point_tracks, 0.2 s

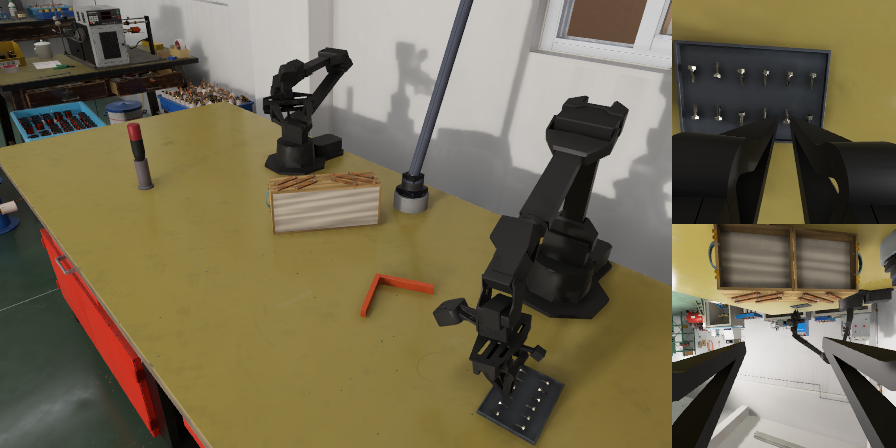R -111 -286 1367, 32 73 -60, 94 -15 32, 66. L 276 268 787, 14 92 37, -63 37 -68, 11. Camera 664, 1 -86 -50
0: (285.0, 98.0, 1.439)
1: (281.3, 123.6, 1.353)
2: (310.5, 120.9, 1.380)
10: (502.7, 325.5, 0.742)
11: (499.9, 392.9, 0.776)
12: (507.3, 381.4, 0.797)

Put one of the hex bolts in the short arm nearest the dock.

0: (284.9, 98.1, 1.439)
1: (281.3, 123.6, 1.353)
2: (310.4, 121.0, 1.380)
10: (502.9, 326.2, 0.741)
11: (499.9, 393.6, 0.775)
12: (507.3, 382.2, 0.796)
